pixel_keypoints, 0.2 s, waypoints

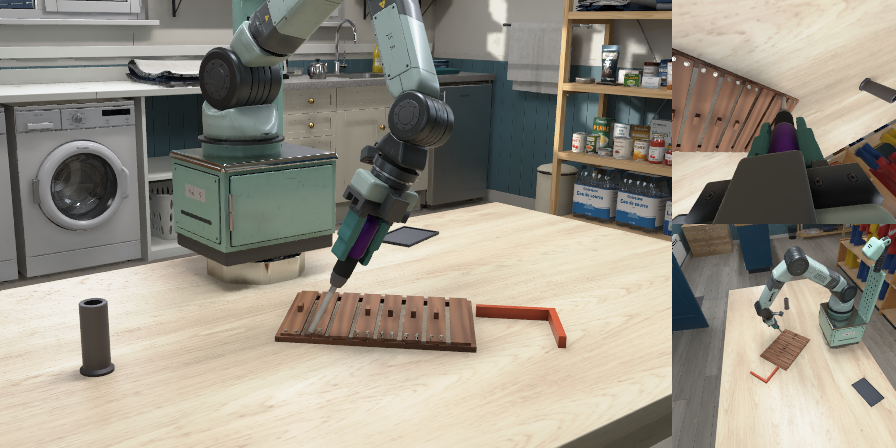R 24 43 1239, -44 86 26, -76 -19 -62, 35. Camera 1243, 1 -97 -24

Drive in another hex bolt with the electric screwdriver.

R534413499512524490502523508
